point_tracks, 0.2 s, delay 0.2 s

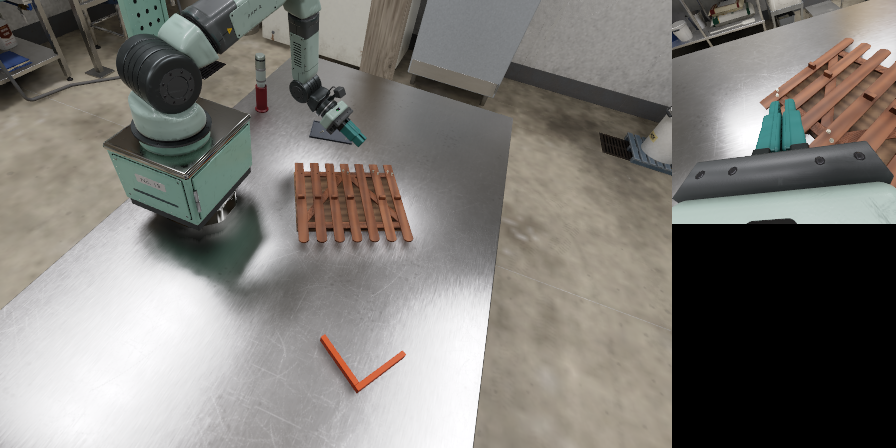R 72 -252 1114, 73 68 11, -49 62 -61, 6. Camera 773, 12 -65 -75
0: (330.0, 110.8, 1.101)
1: (360.9, 137.1, 1.122)
2: (357.0, 141.2, 1.106)

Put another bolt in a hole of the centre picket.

0: (311.3, 127.1, 1.119)
1: (340.5, 152.7, 1.103)
2: (336.0, 155.4, 1.092)
